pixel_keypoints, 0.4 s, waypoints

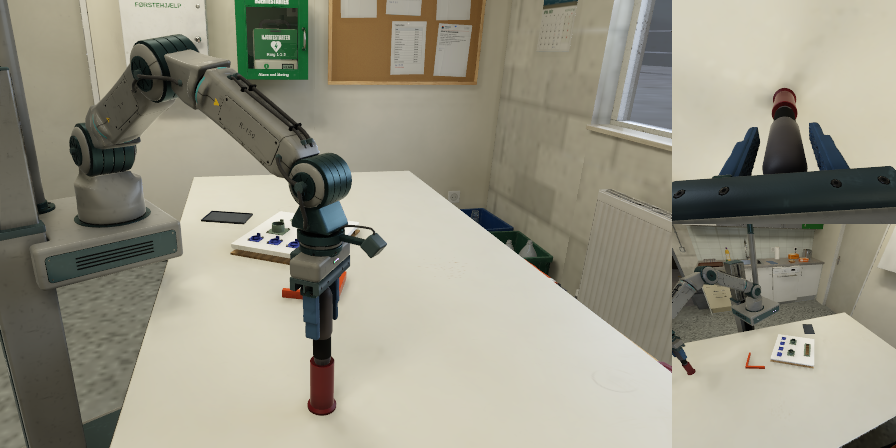R -21 150 780, 0 94 34, -42 31 -85, 54. Base. Camera 569, 2 -94 -34

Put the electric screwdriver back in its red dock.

R485478472497576475475606472
